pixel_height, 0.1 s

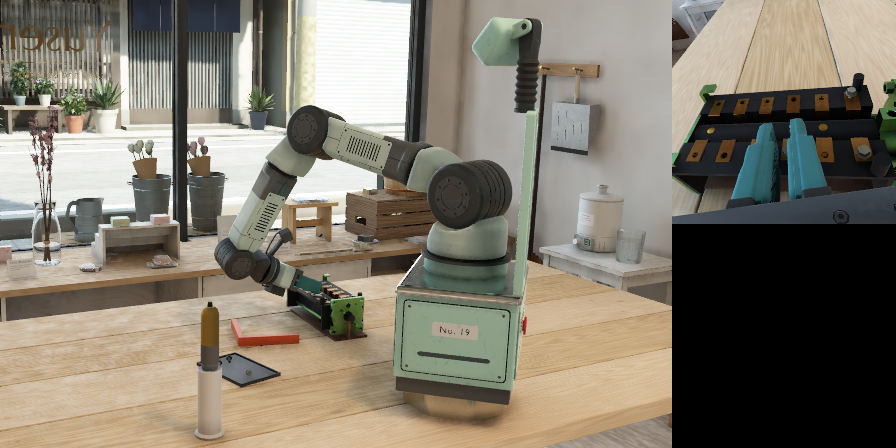R -37 528 1915, 74 40 54, 59 0 -81, 13. Camera 623, 1 20 98, 100 -3 0

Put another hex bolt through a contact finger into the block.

R311283099500500500511
